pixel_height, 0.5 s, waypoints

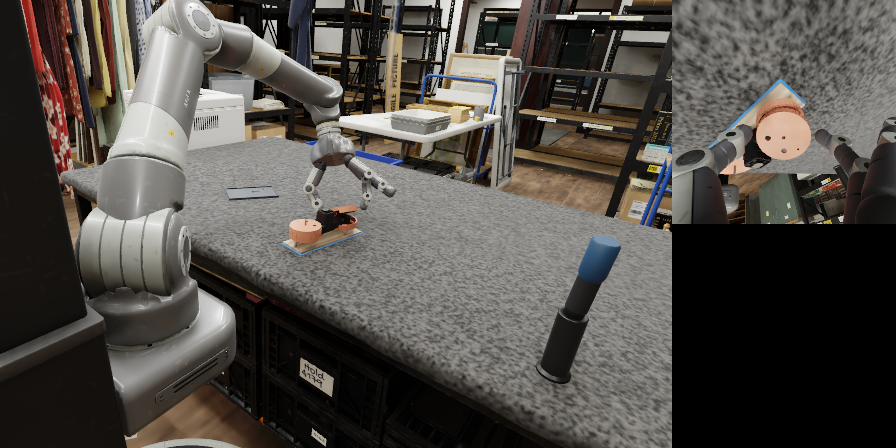R 38 357 945, 23 88 -41, 97 -26 -1, 85, tips 0 -55 176, 30 124 157, 0 53 178, -30 124 157. Base. Camera 427, 3 40 92, 100 -7 0

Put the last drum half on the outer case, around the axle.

R341204071500500500471t500510499i500498502m500486499r500496503 B500500500
